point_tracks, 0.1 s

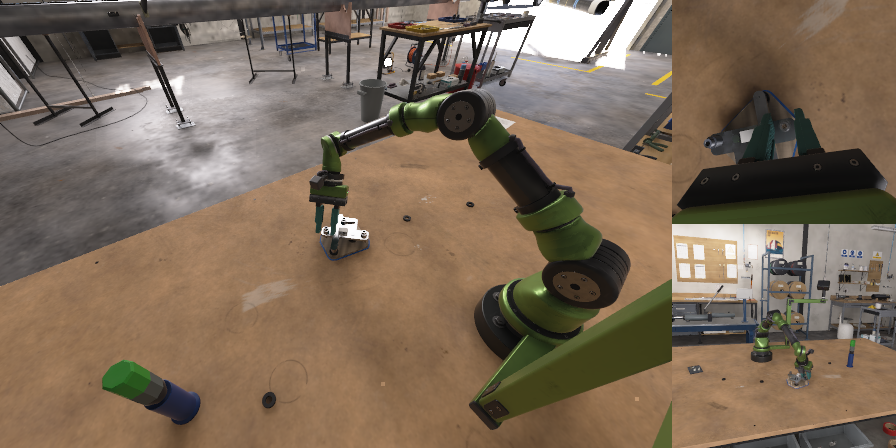R -27 13 695, -10 96 25, -98 -14 14, 30. Camera 550, 0 -71 -70
0: (329.1, 184.1, 0.664)
1: (333.9, 229.2, 0.691)
2: (316.1, 226.6, 0.698)

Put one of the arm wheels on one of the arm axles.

0: (329.2, 182.8, 0.661)
1: (333.6, 228.2, 0.688)
2: (316.3, 225.6, 0.695)
